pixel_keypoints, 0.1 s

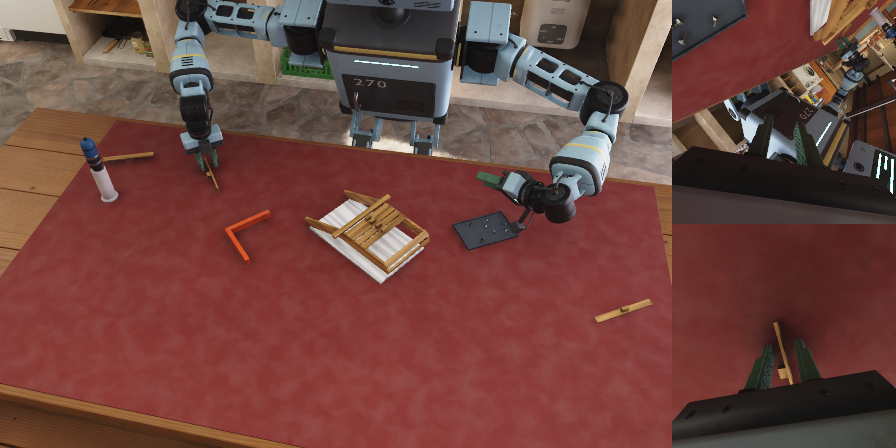R -385 -180 1839, 3 67 74, 92 -31 24, 30. L 377 -112 1541, -62 -31 72, -63 -36 -69, 30. Base. Camera 1241, -3 -67 -74

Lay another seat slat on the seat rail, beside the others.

R365363500369411502375408498 L687452500643426500652438500
